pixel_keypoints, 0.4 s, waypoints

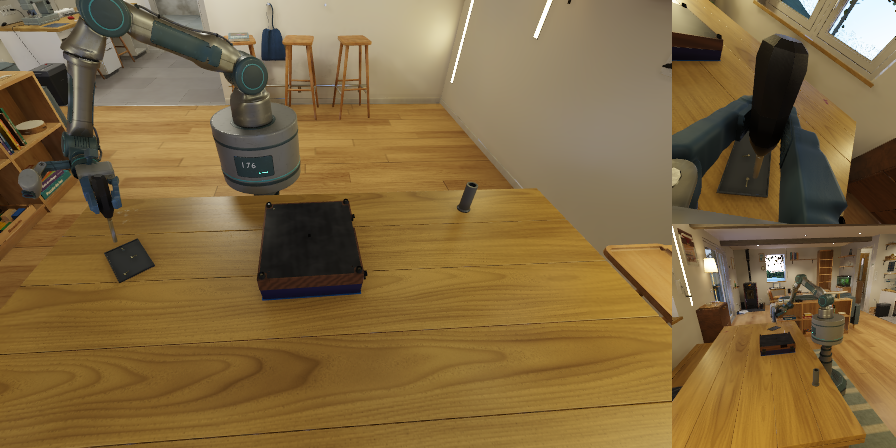R -633 -46 817, 53 75 -40, -78 24 -58, 31. Base. Camera 1467, 2 -75 -67

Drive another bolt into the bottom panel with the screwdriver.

R264423495265477475255478501 B500500500
